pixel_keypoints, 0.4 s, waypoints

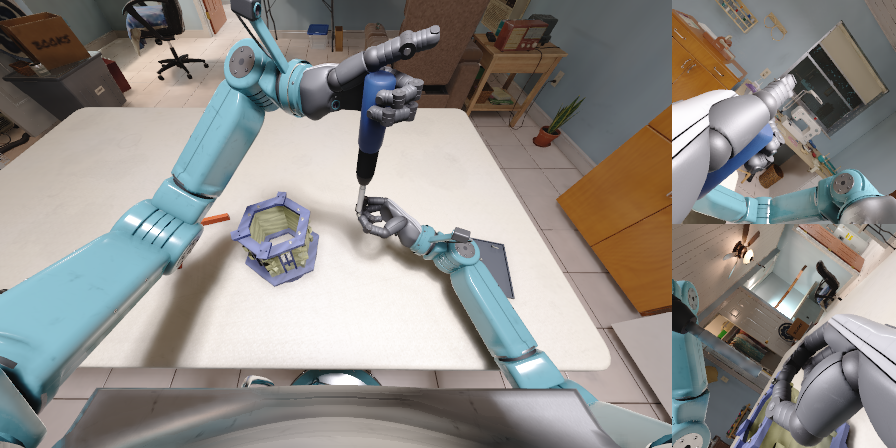R 39 -13 452, -95 9 -29, -24 -81 54, 0, tips 18 40 106, 20 53 107, 7 45 63. L 62 -103 222, 38 74 -55, -92 30 -24, 0, tips 67 -94 80, 22 -49 82, 5 -43 79. Base. Head 0 55. Camera 524, 0 -57 -82

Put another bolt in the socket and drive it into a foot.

R569482492t500503498i500497498m500500500 L511275496552346497569340497t498499500i500500496m500500495
